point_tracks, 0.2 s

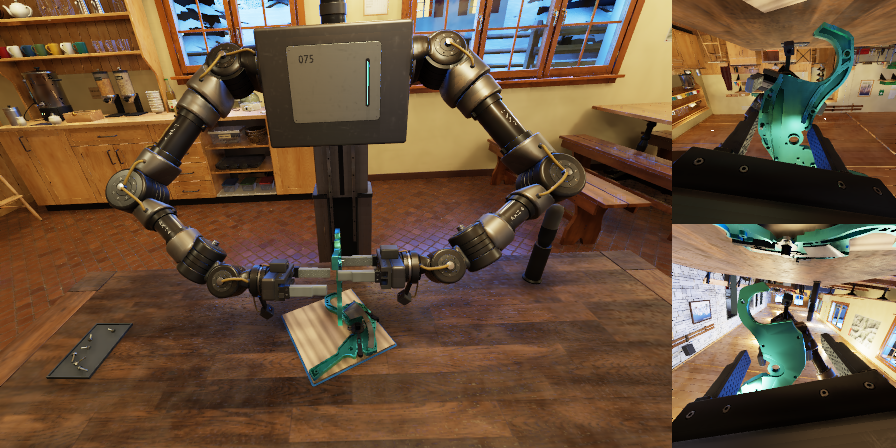R -28 124 651, 100 -1 -4, 4 -16 99, 98. L 17 94 639, -100 2 5, -5 25 -97, 68. Base. Camera 572, -5 -87 -49
0: (267.7, 279.8, 0.657)
1: (319.9, 290.3, 0.593)
2: (324.4, 271.3, 0.710)
10: (399.9, 266.1, 0.633)
11: (342.7, 275.7, 0.597)
12: (343.5, 259.4, 0.682)
base: (0.000, 0.000, 0.000)

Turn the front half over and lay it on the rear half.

0: (272.0, 279.1, 0.656)
1: (324.6, 287.8, 0.600)
2: (328.5, 271.9, 0.699)
10: (399.9, 266.0, 0.633)
11: (342.7, 274.4, 0.601)
12: (343.5, 260.1, 0.677)
